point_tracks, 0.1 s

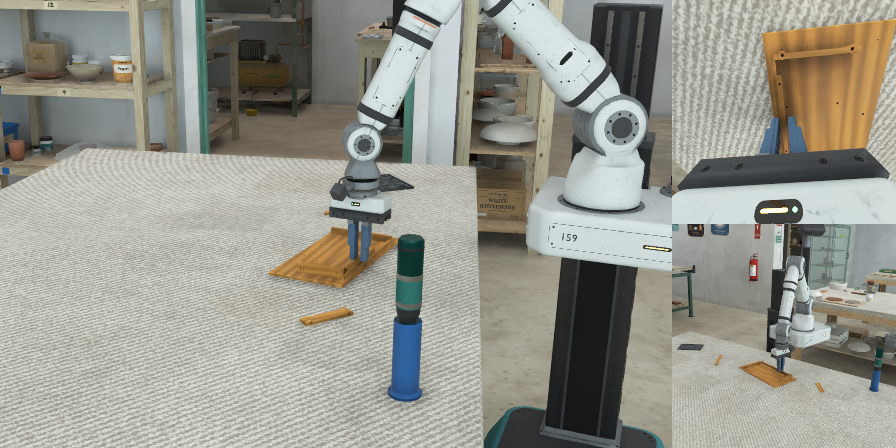R 45 58 1650, -1 95 30, -91 -14 39, 12. Base. Camera 1335, 1 -95 -30
0: (359.7, 193.2, 1.614)
1: (365.8, 253.8, 1.643)
2: (350.9, 251.4, 1.656)
base: (0.000, 0.000, 0.000)

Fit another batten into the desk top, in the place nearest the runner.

0: (359.7, 193.0, 1.614)
1: (364.8, 253.5, 1.644)
2: (351.8, 251.3, 1.655)
